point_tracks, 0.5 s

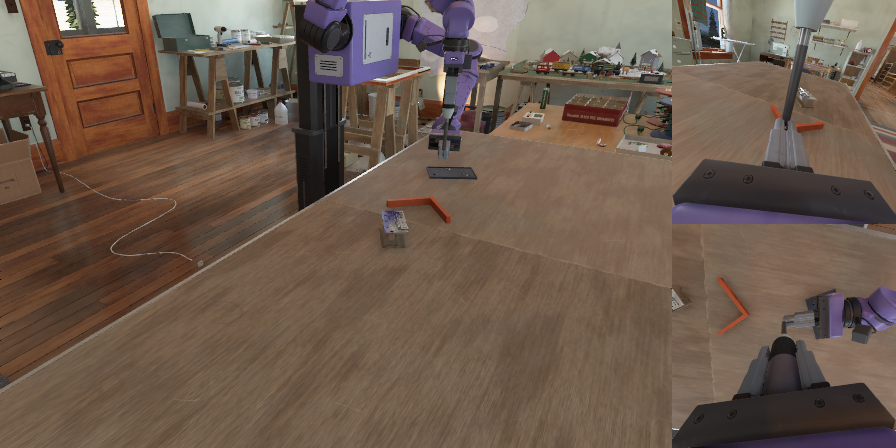R 311 -345 1267, 0 90 45, 22 -43 87, 34. L 313 -206 1350, -23 54 -81, -97 -10 21, 3. Base. Camera 524, 0 -89 -45
0: (453.6, 50.5, 1.214)
1: (448.7, 99.0, 1.244)
2: (448.7, 95.1, 1.291)
10: (444.1, 136.3, 1.446)
11: (438.3, 152.2, 1.352)
12: (446.3, 152.7, 1.347)
base: (0.000, 0.000, 0.000)

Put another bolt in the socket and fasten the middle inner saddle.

0: (453.5, 49.3, 1.213)
1: (448.7, 96.6, 1.258)
2: (448.7, 95.1, 1.276)
10: (444.0, 136.2, 1.446)
11: (435.9, 151.4, 1.352)
12: (449.0, 152.3, 1.344)
